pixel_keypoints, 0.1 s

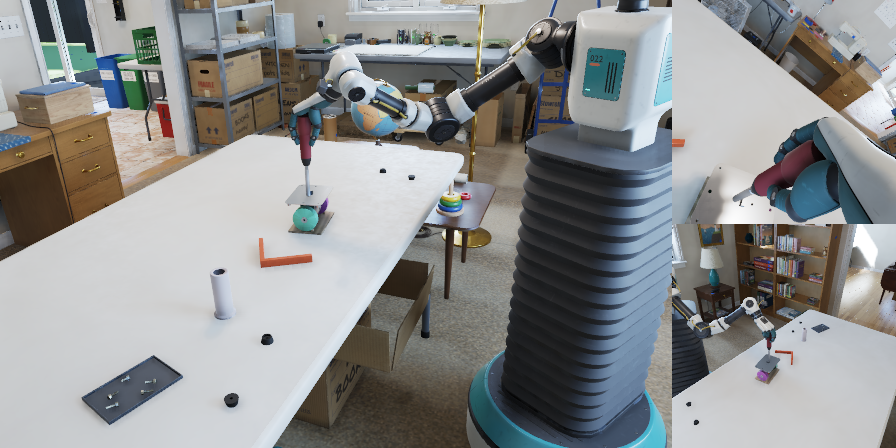R -81 -226 1478, -3 90 43, -91 -20 36, 23, tips 15 30 124, 23 68 125, 7 69 125, -10 43 56, -22 42 51. Base. Camera 682, -4 -90 -43

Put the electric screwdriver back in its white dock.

R468300496473368498464366495t502519494i499492498m500491497r500500500l500500500 B500500500
